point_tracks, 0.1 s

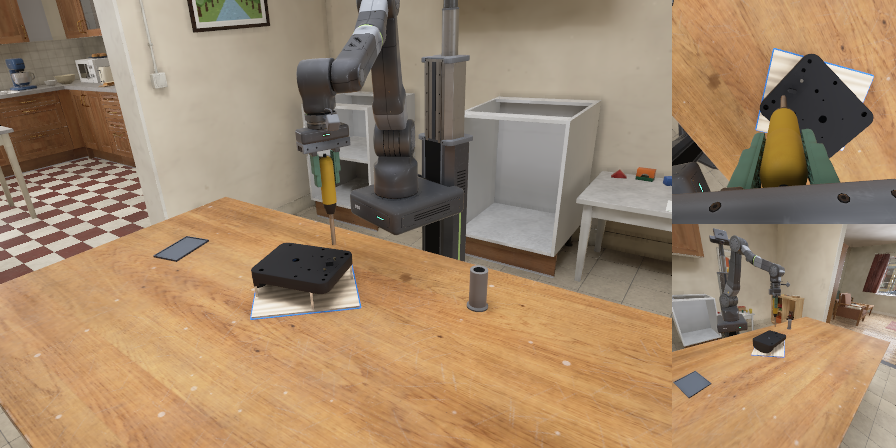R -21 -102 1072, 9 92 39, -91 23 -33, 34. Base. Camera 630, -8 -91 -40
0: (320.8, 125.9, 1.025)
1: (336.7, 176.0, 1.081)
2: (315.1, 180.7, 1.063)
base: (0.000, 0.000, 0.000)

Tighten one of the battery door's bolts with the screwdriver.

0: (320.7, 128.2, 1.027)
1: (334.7, 178.4, 1.081)
2: (317.1, 182.2, 1.067)
